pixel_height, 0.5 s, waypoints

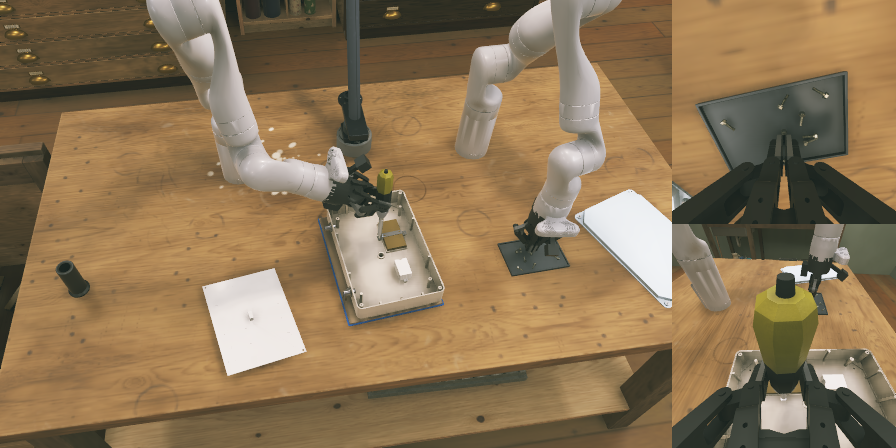R 93 958 817, 83 53 18, 22 -1 -98, 33. L 476 1103 792, 0 100 4, -100 0 2, 2. Camera 1131, 0 79 61, 100 0 0

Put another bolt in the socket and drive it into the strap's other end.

R377197174500500500491 L532244029500500500498
